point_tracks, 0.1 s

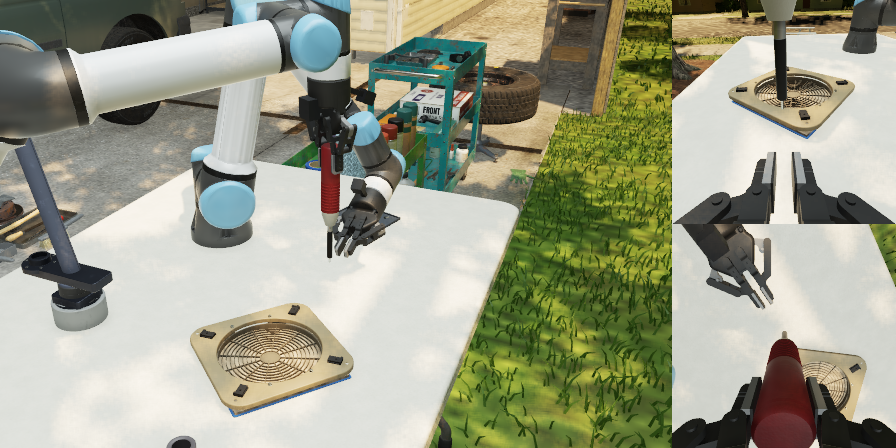R -10 -121 1183, 1 89 46, 57 37 -73, 35. L 21 45 1351, -38 66 -65, -91 -17 37, 12. Camera 732, 1 -90 -44
0: (328.2, 91.6, 1.128)
1: (321.0, 152.0, 1.203)
2: (338.1, 160.8, 1.163)
10: (365.3, 207.6, 1.429)
11: (337.9, 243.2, 1.357)
12: (352.0, 246.0, 1.346)

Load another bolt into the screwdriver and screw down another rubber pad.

0: (320.2, 95.7, 1.100)
1: (314.8, 158.0, 1.171)
2: (329.1, 165.7, 1.138)
10: (371.5, 192.5, 1.451)
11: (345.2, 234.3, 1.400)
12: (360.0, 237.1, 1.386)
